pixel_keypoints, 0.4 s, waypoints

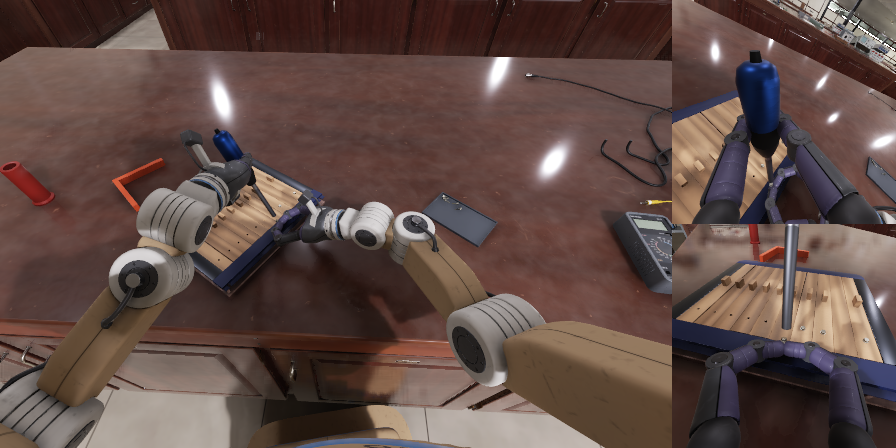R -132 -2 669, -84 -2 54, 39 -71 59, 0, tips 0 -6 129, 0 6 130. L -166 -128 571, 14 -53 84, 91 -28 -32, 13, tips 0 -9 150, 0 -39 157. Base. Head -8 50. Camera 545, 0 -64 -77

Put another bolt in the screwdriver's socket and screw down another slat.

R484499498437503495444491501t500502499i500495496 L385442503418400506410406499t504451458i496563483 B500500500 E500500
